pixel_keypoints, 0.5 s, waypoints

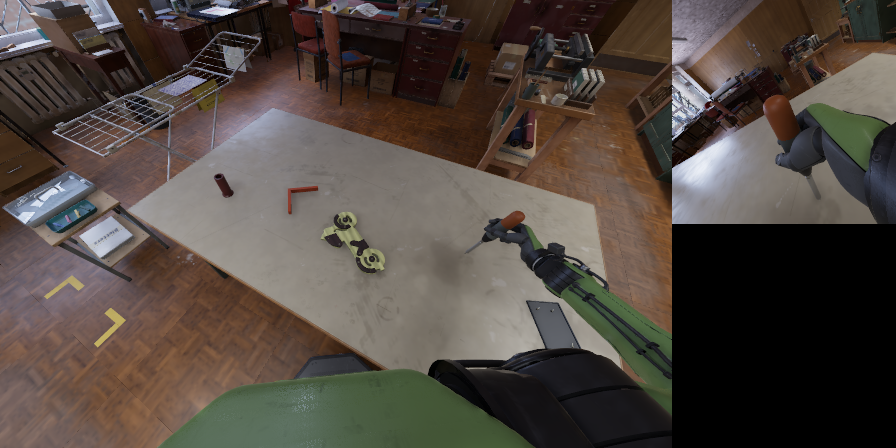R 479 14 696, -65 -27 71, 72 -51 47, 13, tips 15 42 124, 23 71 126, 6 68 125, -10 40 65. Base. Head -5 54. Camera 1481, 0 -59 -81

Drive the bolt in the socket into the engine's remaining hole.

R704520494652506497654501488t503526487i499485496m499485495r500500495 B500500500 E498497
